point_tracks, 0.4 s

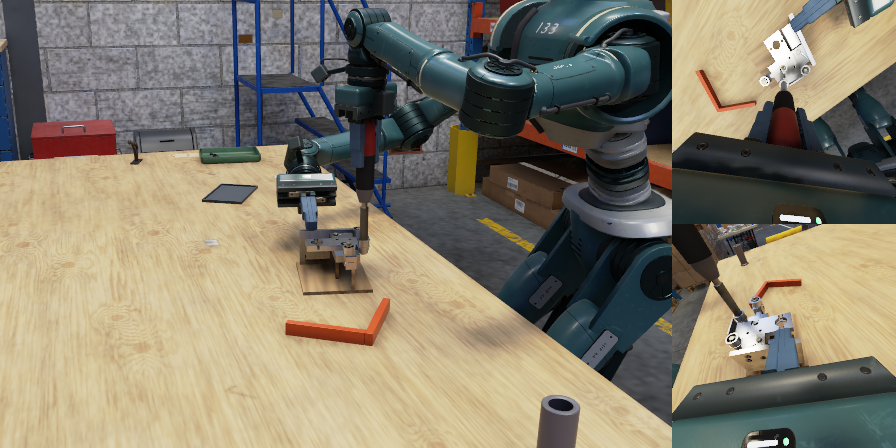R -45 -3 1375, 12 63 -76, -99 3 -13, 0. L 48 -110 1263, -1 95 31, 62 -24 75, 31. Base. Camera 1267, 1 -95 -31
0: (304.1, 181.7, 1.466)
1: (315.6, 220.9, 1.376)
2: (304.6, 221.3, 1.373)
10: (365.9, 83.9, 1.225)
11: (373.2, 154.1, 1.282)
12: (354.9, 159.5, 1.244)
base: (0.000, 0.000, 0.000)

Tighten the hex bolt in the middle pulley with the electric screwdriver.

0: (303.8, 181.7, 1.466)
1: (315.3, 221.0, 1.376)
2: (304.2, 221.4, 1.373)
10: (365.7, 87.9, 1.226)
11: (367.4, 159.5, 1.272)
12: (360.2, 161.7, 1.257)
